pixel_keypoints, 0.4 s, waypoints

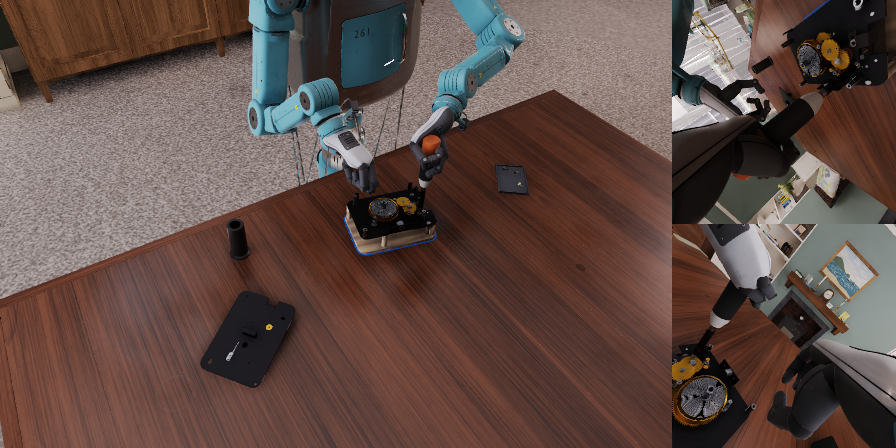R 57 -71 1146, 14 83 55, 53 40 -74, 6, tips 17 32 107, 18 62 108, 6 44 74. L 214 -106 1090, 22 86 -46, 96 -27 -5, 0, tips 37 -65 102, 19 -34 74, 6 -34 72. Base. Camera 1698, 0 -70 -72

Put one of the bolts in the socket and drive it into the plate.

R519375500521446502529454498t500500500i500500500m500500500 L583359505605424505596428505t497490493i502489479m501491479 B500500500
